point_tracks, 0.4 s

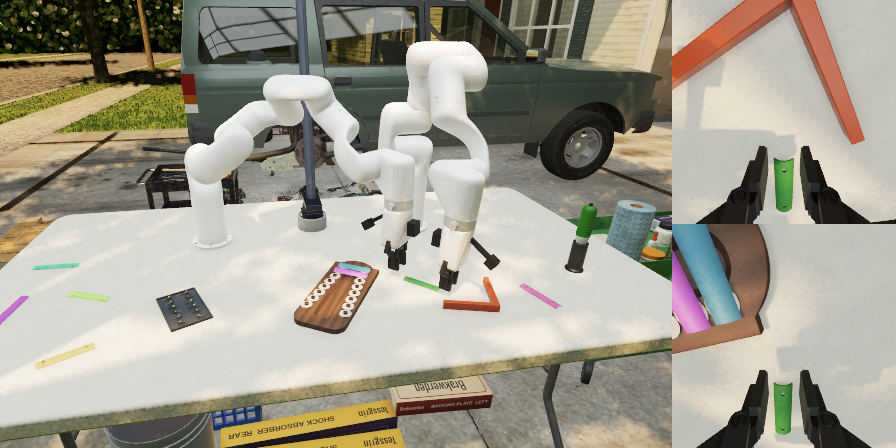R 166 94 1125, 3 92 38, 58 -33 75, 30. L 286 136 1049, -4 90 44, -58 34 -74, 30. Camera 1360, 0 -91 -41
0: (397.4, 216.5, 1.079)
1: (391.9, 261.1, 1.107)
2: (400.4, 253.9, 1.144)
10: (456.0, 234.9, 0.996)
11: (444.1, 281.2, 1.030)
12: (451.7, 272.6, 1.068)

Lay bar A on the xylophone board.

0: (398.0, 221.3, 1.083)
1: (392.9, 265.8, 1.110)
2: (401.4, 258.4, 1.147)
10: (456.9, 237.1, 0.998)
11: (445.1, 283.3, 1.032)
12: (452.7, 274.6, 1.069)
